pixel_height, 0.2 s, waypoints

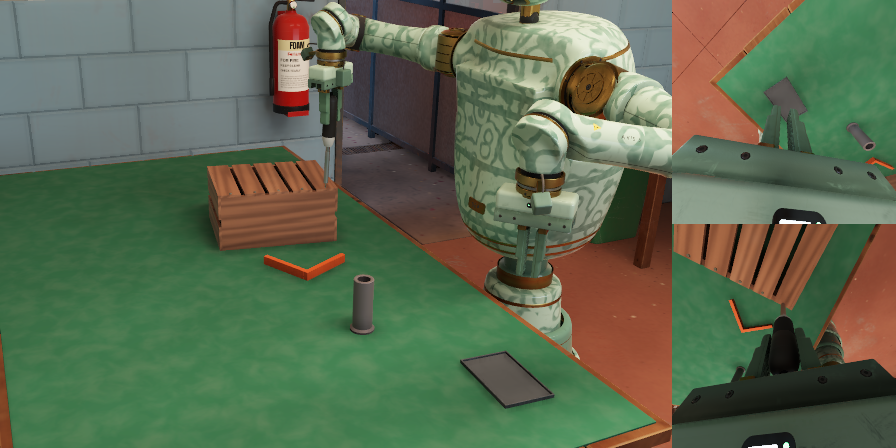R -4 430 1728, 0 100 0, 58 0 82, 31. L 301 486 1052, 0 100 0, -91 0 42, 11. Base. Camera 741, 1 37 93, 100 -2 0

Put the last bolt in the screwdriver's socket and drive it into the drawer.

R330117310500500500469 L528266255501500501500
